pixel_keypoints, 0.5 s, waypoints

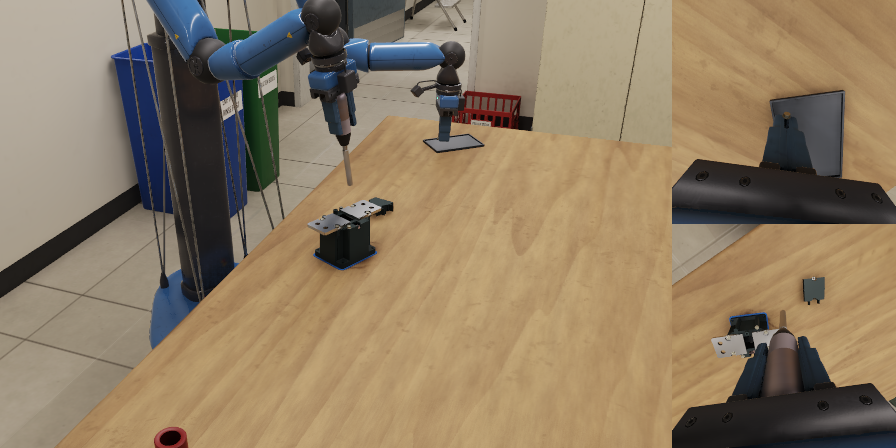R 13 -204 1445, 18 83 52, 64 -50 58, 35. L 300 -244 1973, -2 90 44, 1 -44 90, 3. Base. Camera 737, -2 -89 -46

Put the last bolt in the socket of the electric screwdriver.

R445266579470332596482307579 L578306449560369440565374436 B500500500
